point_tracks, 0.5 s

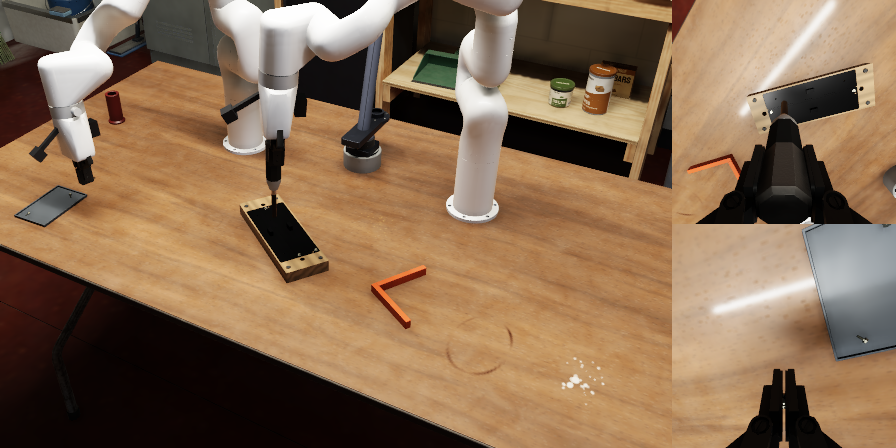R -594 -120 1794, 8 87 48, -69 -30 66, 2. L -122 -148 1519, -8 80 59, -19 -59 78, 30. Camera 1049, 0 -81 -58
0: (70.8, 124.7, 1.736)
1: (85.5, 173.4, 1.786)
2: (81.2, 171.0, 1.801)
10: (276.6, 94.6, 1.449)
11: (272.7, 142.5, 1.539)
12: (275.8, 155.4, 1.500)

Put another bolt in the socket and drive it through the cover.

0: (102.5, 118.6, 1.710)
1: (123.1, 168.7, 1.737)
2: (124.3, 166.9, 1.756)
10: (256.5, 72.9, 1.419)
11: (242.1, 114.8, 1.513)
12: (238.3, 120.6, 1.499)
